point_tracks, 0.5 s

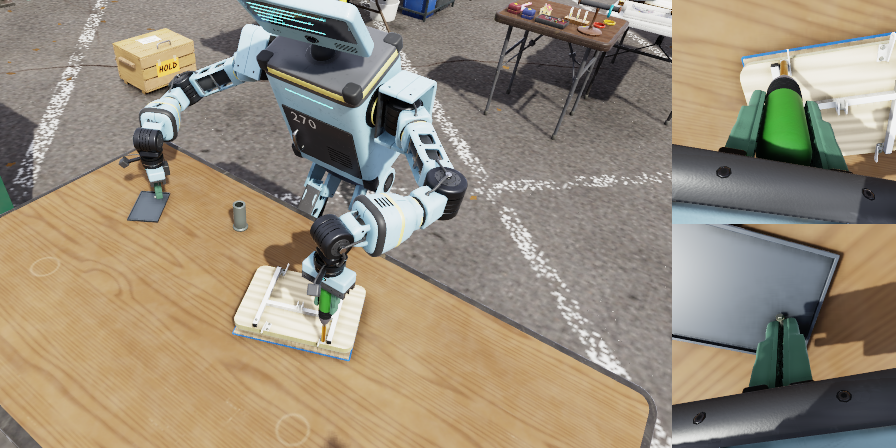R -584 -98 1706, -7 75 65, -43 -62 66, 2. L -23 182 1180, -7 75 66, -82 -42 39, 33. Base. Camera 1094, 7 -75 -65
0: (152.1, 163.0, 1.627)
1: (158.6, 195.2, 1.698)
2: (157.2, 191.3, 1.713)
10: (328.3, 266.2, 1.101)
11: (315.8, 297.4, 1.190)
12: (334.6, 308.5, 1.169)
base: (0.000, 0.000, 0.000)

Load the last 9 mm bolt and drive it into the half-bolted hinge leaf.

0: (152.1, 162.9, 1.628)
1: (158.7, 195.3, 1.697)
2: (157.2, 191.0, 1.714)
10: (328.3, 266.1, 1.103)
11: (317.7, 298.5, 1.190)
12: (332.9, 307.4, 1.173)
